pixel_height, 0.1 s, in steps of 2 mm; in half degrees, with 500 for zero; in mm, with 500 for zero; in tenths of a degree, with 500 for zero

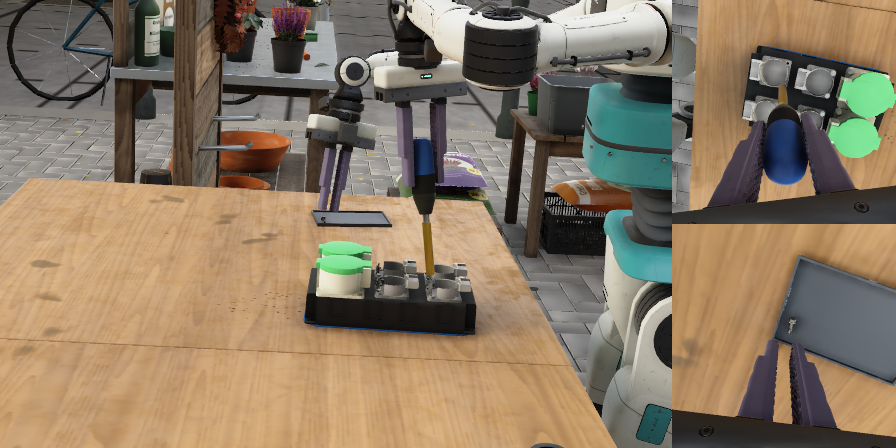R 19 560 2097, -12 97 -22, 94 18 30, 13. L 153 384 1631, 11 99 -3, -94 9 -32, 36. Base. Camera 1363, 2 27 96, 100 -6 0

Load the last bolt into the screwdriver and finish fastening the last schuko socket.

R327203400501504496500 L422174490500500500490 B500500500
